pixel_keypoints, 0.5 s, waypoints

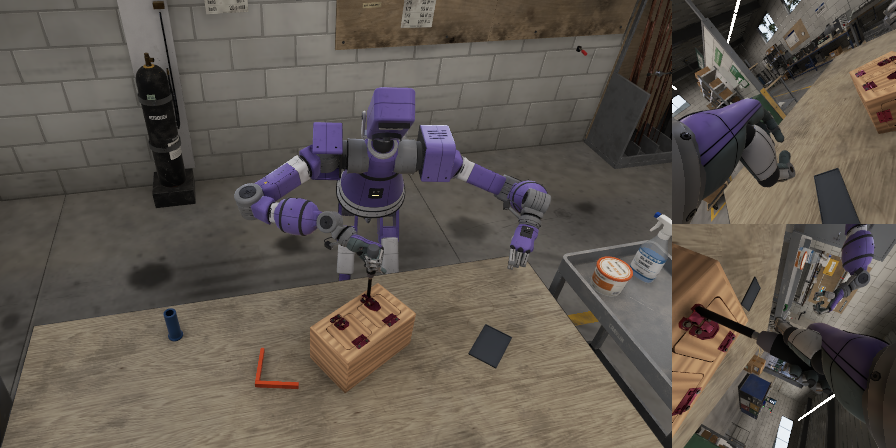R 119 159 1509, 20 85 -49, 96 -8 25, 0, tips 65 96 78, 21 30 72, 6 27 61, -12 24 56. L 532 134 1560, -17 92 36, 37 -28 88, 7, tips 17 -31 106, 18 -63 108, 7 -43 74, -10 -40 66. Base. Camera 1386, 3 -76 -64

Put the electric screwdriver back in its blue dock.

R530528502536581501542580501t500499502i501500495m500503498r500503495 L684511500672561502671567497t500500500i500500500m500500500r500500499 B500500500
